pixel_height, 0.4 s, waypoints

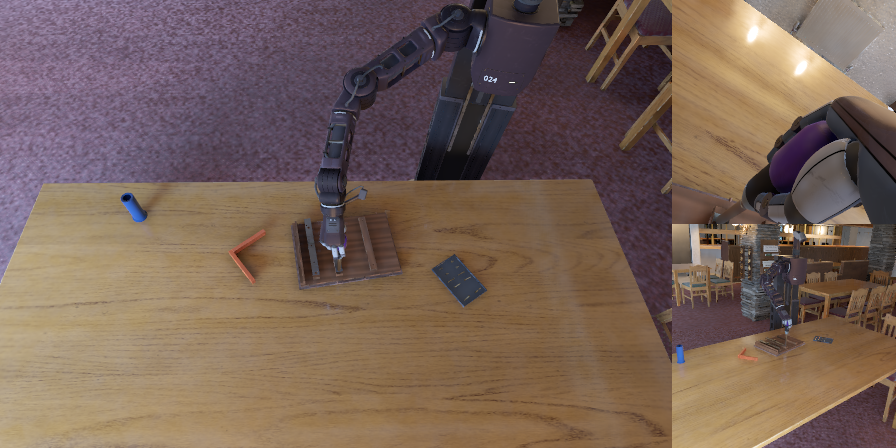R 30 1005 541, 13 99 -1, -9 0 -100, 23, tips 13 20 104, 20 54 105, 5 56 105, -8 36 47, -18 35 43. Base. Camera 1180, 1 85 52, 100 -2 0

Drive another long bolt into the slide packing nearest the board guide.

R340247180500487500485t502519495i499494498m500494498r500500500l501499501 B500500500
